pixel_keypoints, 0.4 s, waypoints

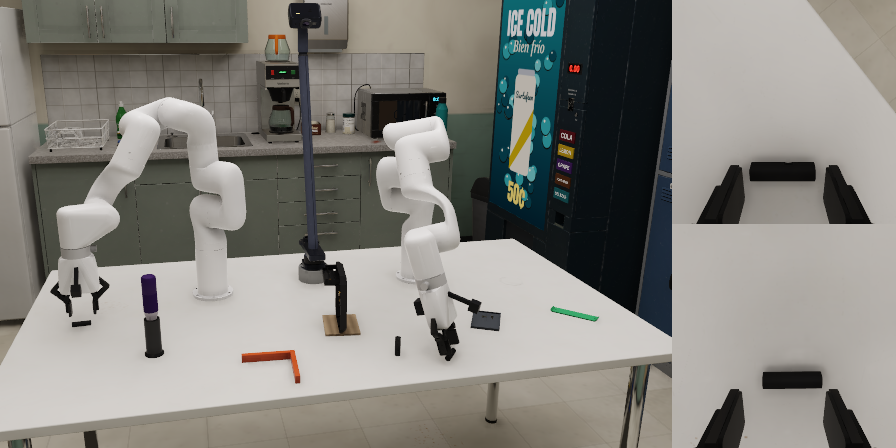R -698 227 1806, 0 96 28, -96 7 -26, 56. L 280 294 1645, 28 95 13, -44 25 -86, 56. Camera 785, 0 -96 -28

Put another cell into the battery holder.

R243560500 L598611502606687501615669501
